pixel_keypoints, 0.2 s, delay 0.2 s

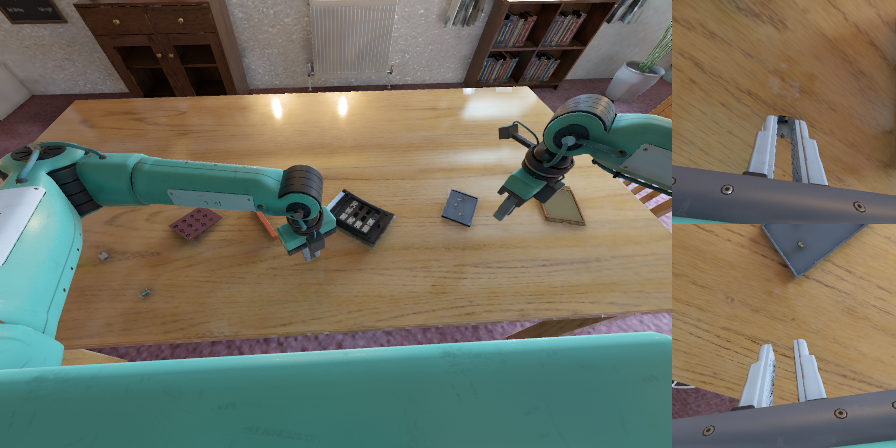R 365 -27 558, 0 59 81, 82 -46 34, 18. L -58 69 600, 0 58 81, 85 -43 31, 14. Base. Head -3 54. Camera 571, 0 -58 -81

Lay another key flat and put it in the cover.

R701418501 L490451495498503489486505503 B500500500
